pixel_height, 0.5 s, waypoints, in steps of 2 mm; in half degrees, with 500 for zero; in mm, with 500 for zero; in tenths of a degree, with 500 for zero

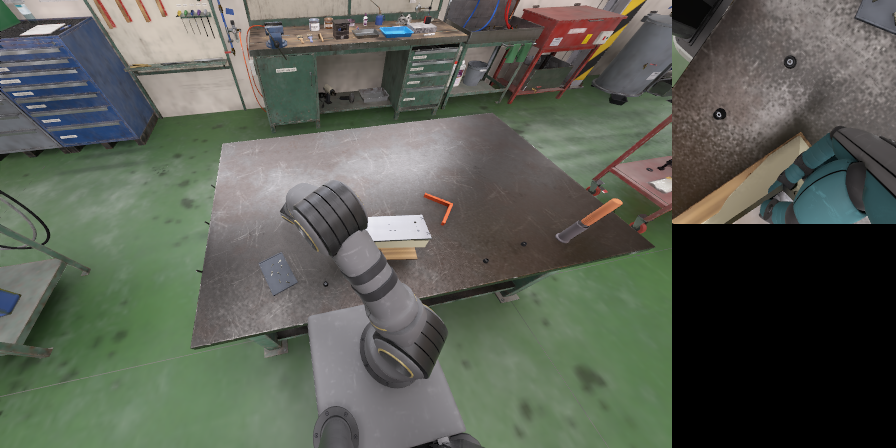R 28 637 398, 94 34 9, -34 94 -4, 0, tips 13 32 104, 14 48 105, 6 38 53. Base. Camera 1551, 0 81 59, 100 0 0

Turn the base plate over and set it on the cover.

R343241455t500505499i501489496m500500500 B500500500
